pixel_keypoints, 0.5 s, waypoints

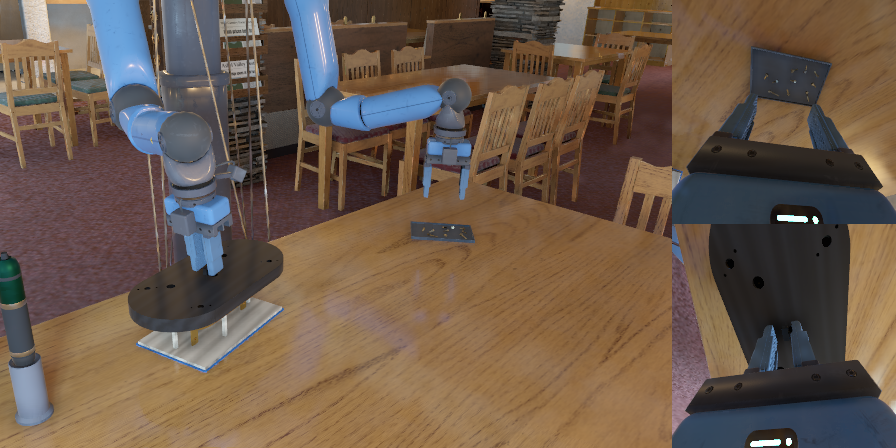R -215 65 1014, 4 87 48, 88 20 -43, 24. L 252 -75 1419, -3 93 37, 100 6 -7, 72. Base. Camera 573, 3 -92 -38

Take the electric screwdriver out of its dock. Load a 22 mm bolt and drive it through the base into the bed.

R354441486356534488378544483 L615380503625456503596455498 B500500500
